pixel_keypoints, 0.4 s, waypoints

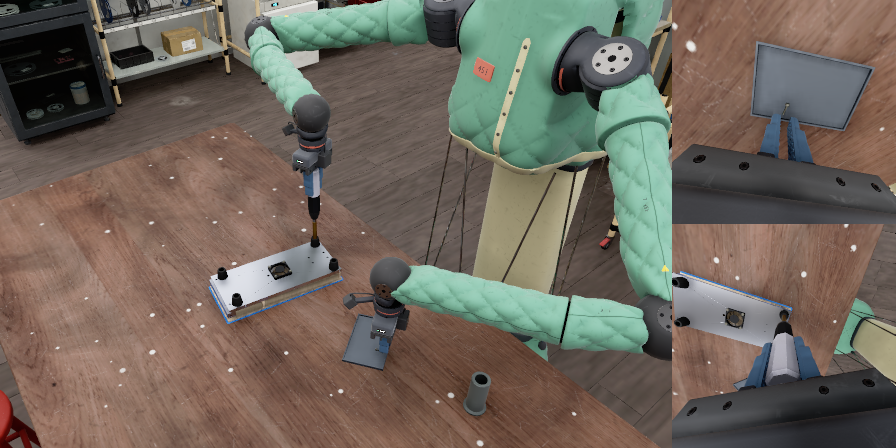R -57 -93 1457, 0 78 62, 51 -53 68, 29. L 112 274 1308, 0 78 62, 32 -59 74, 12. Base. Camera 1061, 0 -78 -62

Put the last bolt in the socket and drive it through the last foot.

R476384501473451503481440498 L551623500 B500500500
